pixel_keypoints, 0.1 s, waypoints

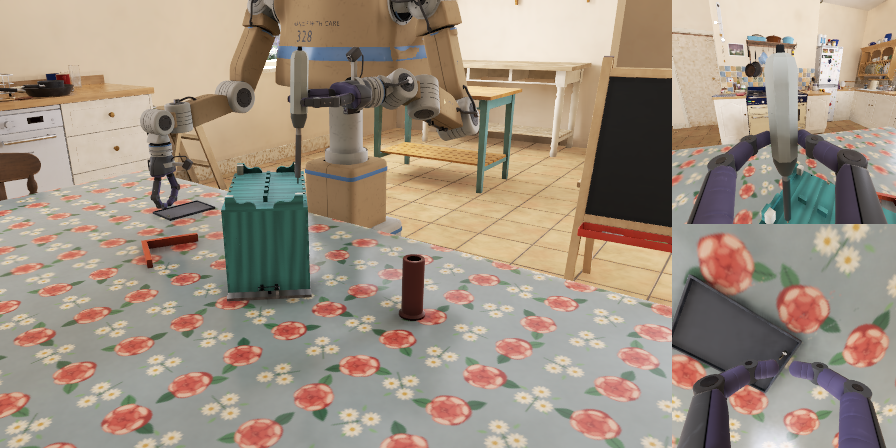R -467 -46 1538, 2 95 33, -25 32 -91, 10, tips 0 -13 130, 0 13 131. L -62 -225 1009, -79 22 -57, -61 -30 74, 23, tips 0 20 145, 0 -19 146. Base. Camera 494, -1 -94 -33

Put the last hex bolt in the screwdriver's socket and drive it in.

R328421506336481508329487503t500499500i500500500 L517317505462327499472330509t500473487i500538479
